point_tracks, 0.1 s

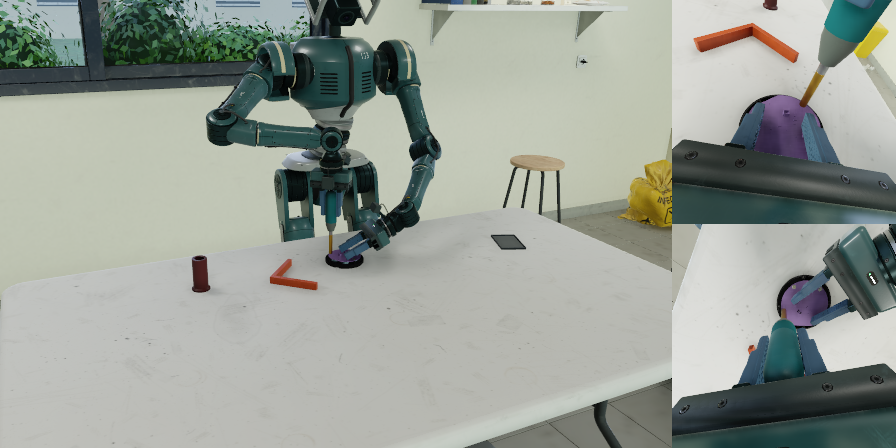R -14 -36 1809, -1 94 34, 97 10 -24, 33. L 29 79 1836, -86 51 -6, -26 -33 91, 48. Base. Camera 1491, 1 -94 -34
0: (330.4, 169.6, 1.769)
1: (321.0, 209.5, 1.815)
2: (339.0, 211.2, 1.803)
10: (380.4, 229.0, 1.843)
11: (341.8, 246.0, 1.866)
12: (348.3, 254.6, 1.805)
base: (0.000, 0.000, 0.000)

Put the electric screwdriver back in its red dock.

0: (330.1, 166.5, 1.765)
1: (323.7, 206.8, 1.810)
2: (335.7, 208.0, 1.802)
10: (380.6, 230.5, 1.846)
11: (342.4, 247.9, 1.870)
12: (348.9, 256.6, 1.809)
